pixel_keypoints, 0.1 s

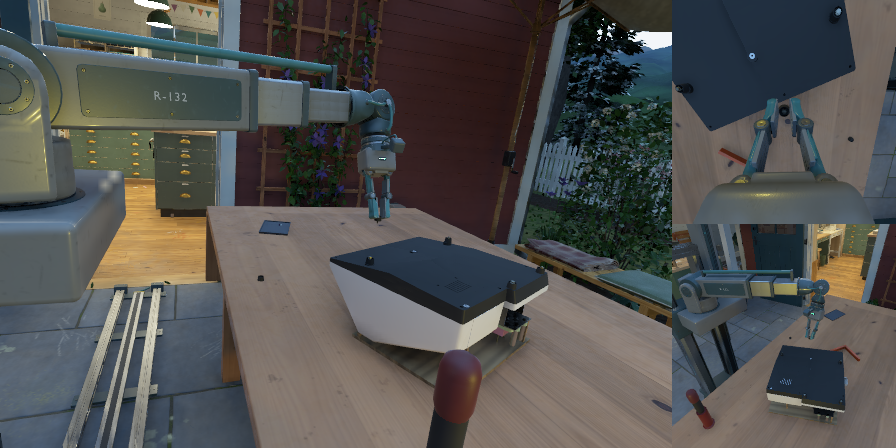R 93 -27 852, 4 100 -9, -92 1 -39, 14. Base. Camera 1163, 10 -96 -26

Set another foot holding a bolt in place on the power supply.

R558406469569489472559490471
